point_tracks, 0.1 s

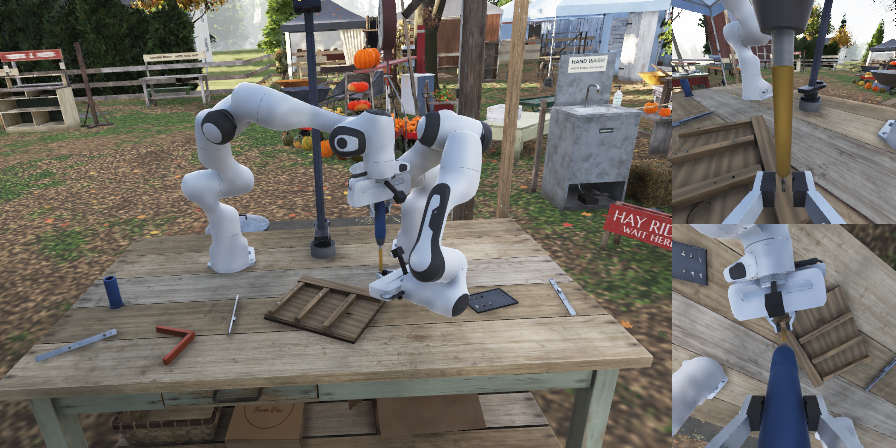R 128 -38 1312, 5 93 38, -86 24 -46, 32. L 144 154 1385, -65 -21 73, 76 -29 59, 14. Camera 798, -5 -92 -38
0: (378.3, 169.7, 1.267)
1: (386.2, 207.8, 1.324)
2: (371.7, 211.8, 1.300)
10: (412.4, 285.4, 1.297)
11: (385.8, 271.4, 1.395)
12: (378.2, 275.3, 1.375)

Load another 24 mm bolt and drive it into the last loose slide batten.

0: (378.3, 169.3, 1.267)
1: (381.9, 208.7, 1.316)
2: (376.2, 210.2, 1.307)
10: (412.4, 285.3, 1.297)
11: (385.8, 271.4, 1.395)
12: (378.2, 275.3, 1.375)
